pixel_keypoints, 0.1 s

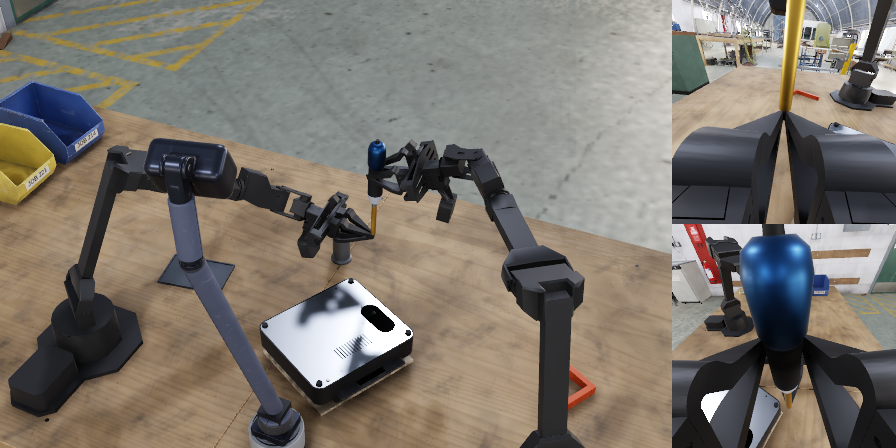R 75 -96 1609, -89 5 46, 34 -61 72, 29. L 65 24 1714, 91 37 -20, -39 57 -72, 2. Camera 1282, -2 -78 -63

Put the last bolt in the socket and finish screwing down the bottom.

R598418500535434501542415499 L478483500530519501532512499
